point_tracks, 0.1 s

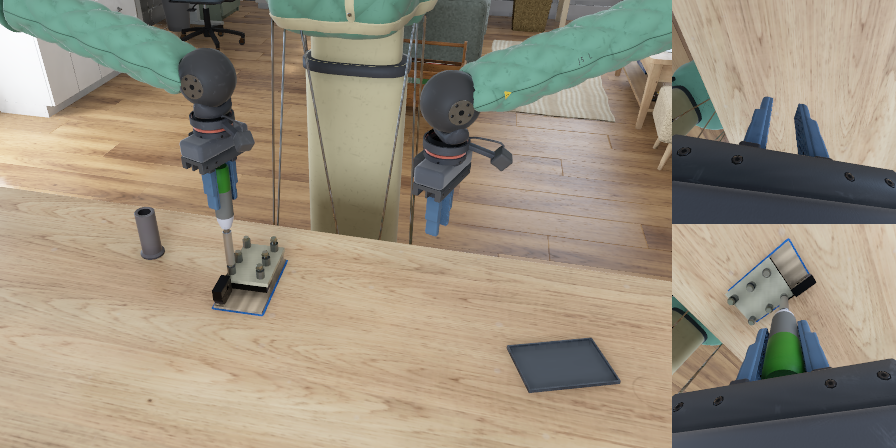R -193 -46 1013, 1 84 55, -56 46 -69, 31. L 165 -3 970, 0 83 56, -56 46 -69, 26. Base. Camera 721, 0 -83 -55
0: (213.0, 130.8, 0.948)
1: (231.8, 189.4, 1.031)
2: (211.0, 202.3, 0.996)
10: (443.9, 155.5, 0.903)
11: (430.1, 228.1, 0.954)
12: (442.8, 215.0, 0.985)
base: (0.000, 0.000, 0.000)

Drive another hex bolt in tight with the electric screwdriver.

0: (213.1, 132.9, 0.950)
1: (225.6, 194.9, 1.023)
2: (217.5, 200.0, 1.009)
10: (443.7, 155.5, 0.903)
11: (430.0, 228.1, 0.954)
12: (442.7, 214.9, 0.985)
